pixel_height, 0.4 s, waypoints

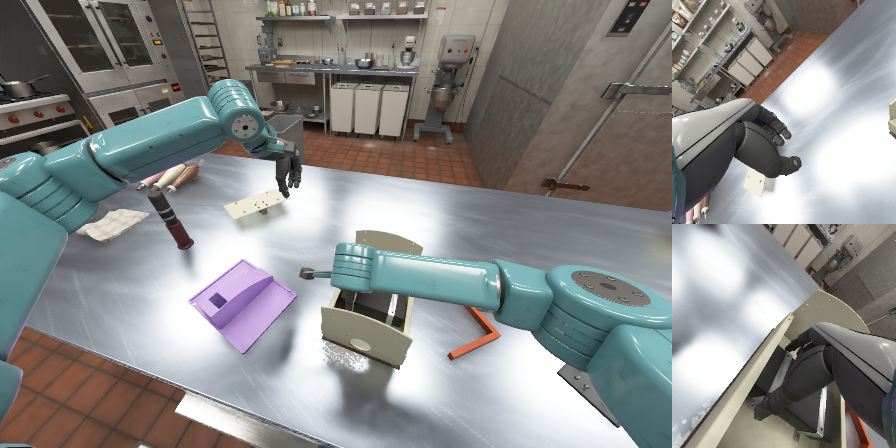R 49 476 314, -1 100 -4, 36 4 93, 65, tips 15 -8 124, 15 101 125, 6 44 74. L -112 291 475, 0 100 -1, -27 -1 -96, 30, tips 15 -24 124, 21 -69 125, 4 -69 126. Base. Head 16 41. Camera 534, 0 65 76, 100 0 0

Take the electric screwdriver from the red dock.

R362246207500500500501t500499500i499500500m500500500 L289187243500500500499t500500500i500500500
